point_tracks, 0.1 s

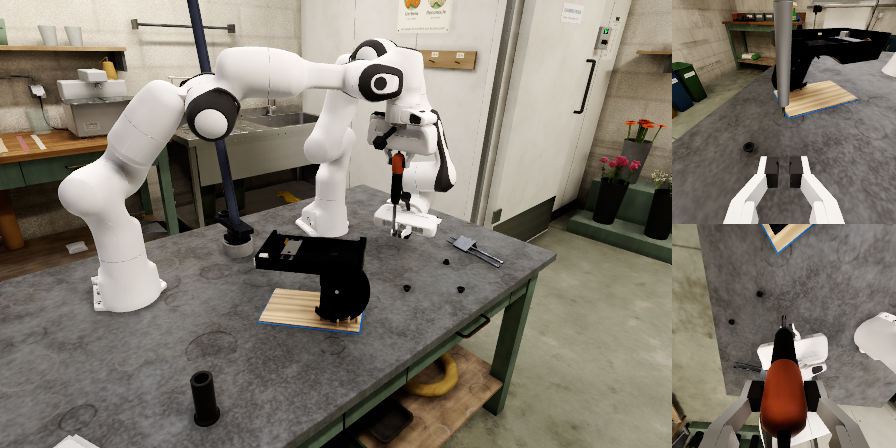R 171 -171 1093, -2 91 40, -75 -28 60, 34. L 191 28 1227, -48 54 -69, -87 -21 44, 10. Camera 649, 2 -91 -41
0: (401.1, 115.9, 1.045)
1: (405.9, 162.6, 1.077)
2: (389.3, 158.9, 1.110)
10: (410.5, 211.9, 1.311)
11: (392.5, 231.2, 1.234)
12: (401.5, 233.3, 1.221)

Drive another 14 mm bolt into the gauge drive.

0: (401.1, 115.5, 1.044)
1: (400.6, 161.0, 1.087)
2: (394.4, 159.7, 1.099)
10: (410.5, 211.8, 1.311)
11: (392.4, 231.1, 1.234)
12: (401.6, 233.2, 1.221)
